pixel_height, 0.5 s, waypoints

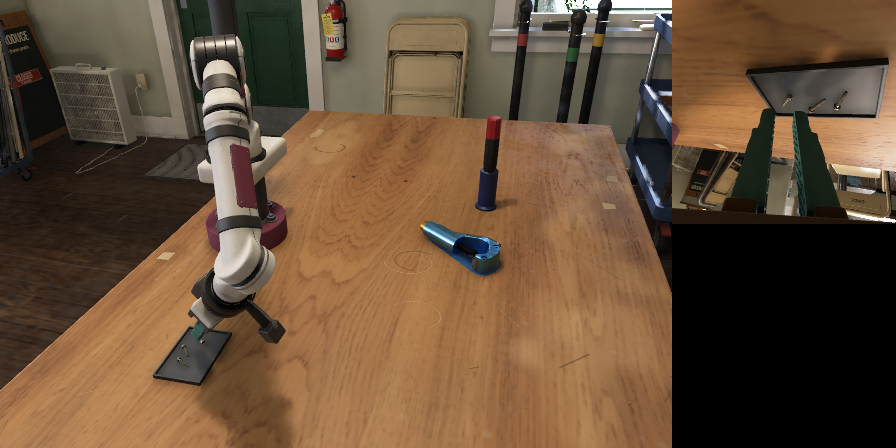R -232 538 643, -43 77 46, -60 14 -79, 15. Camera 581, -2 49 87, 100 5 0

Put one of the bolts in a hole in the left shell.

R200329032497528520500
